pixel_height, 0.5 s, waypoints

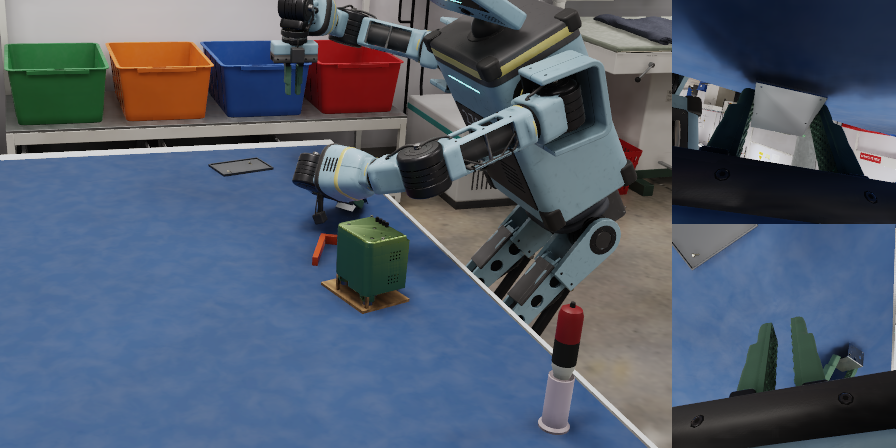R -80 566 2312, 0 100 1, 96 0 28, 14. L 72 783 2112, 45 56 69, -84 0 55, 48. Base. Camera 807, 2 37 93, 100 -5 0

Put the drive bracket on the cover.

R292089241 L353163133474450465490 B500500500
